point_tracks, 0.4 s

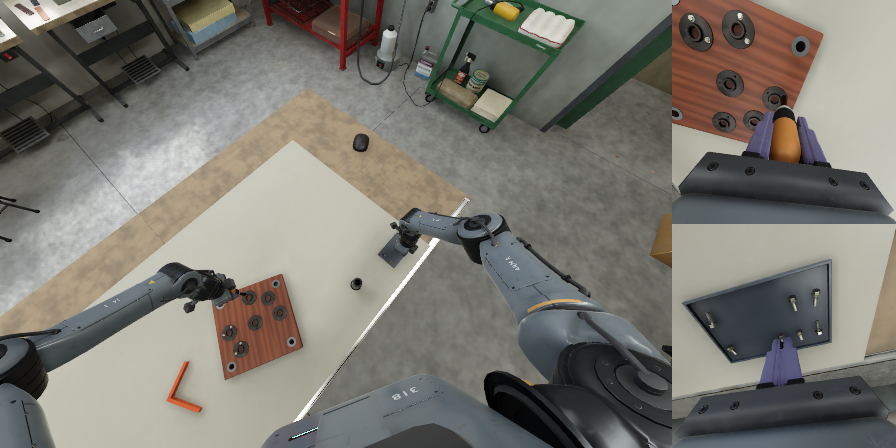R 312 131 1029, 14 49 86, 72 -64 25, 3. L -385 252 830, -1 37 93, -50 -81 32, 31. Base. Camera 1024, 0 -36 -93
0: (406.4, 240.4, 0.926)
1: (401.3, 253.1, 1.027)
2: (404.4, 249.8, 1.032)
10: (215.2, 287.9, 0.719)
11: (228.7, 284.8, 0.839)
12: (233.6, 297.3, 0.822)
base: (0.000, 0.000, 0.000)

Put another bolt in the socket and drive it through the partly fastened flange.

0: (406.8, 240.2, 0.923)
1: (401.7, 252.8, 1.024)
2: (404.6, 249.8, 1.029)
10: (216.0, 288.3, 0.723)
11: (230.8, 288.9, 0.838)
12: (232.7, 293.8, 0.832)
